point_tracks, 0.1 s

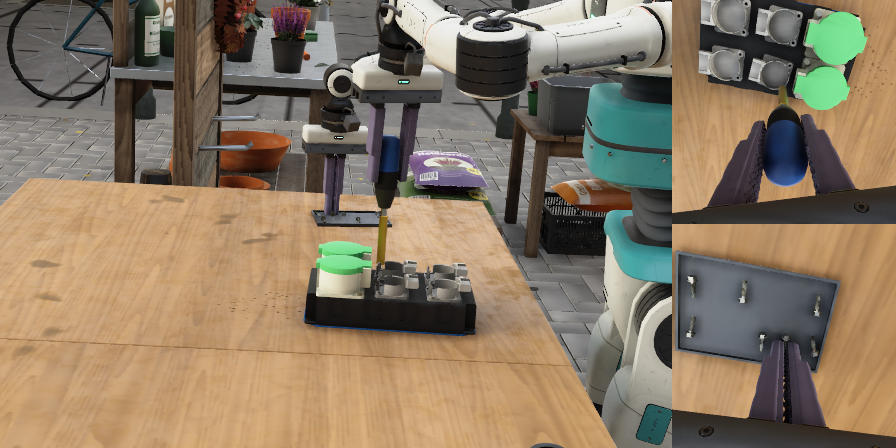R -9 -32 2247, -7 95 31, -98 -1 -19, 3. L 79 -79 1727, -9 92 38, -95 4 -31, 36. Base. Camera 1363, 6 -96 -27
0: (334.5, 149.2, 2.211)
1: (336.1, 207.2, 2.250)
2: (324.9, 207.1, 2.245)
10: (394.8, 96.6, 1.681)
11: (369.2, 172.0, 1.718)
12: (403.1, 171.2, 1.735)
base: (0.000, 0.000, 0.000)

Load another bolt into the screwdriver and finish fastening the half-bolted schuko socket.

0: (334.6, 149.1, 2.211)
1: (335.4, 207.1, 2.250)
2: (325.6, 207.0, 2.246)
10: (391.7, 89.6, 1.686)
11: (370.5, 165.6, 1.722)
12: (398.5, 164.7, 1.736)
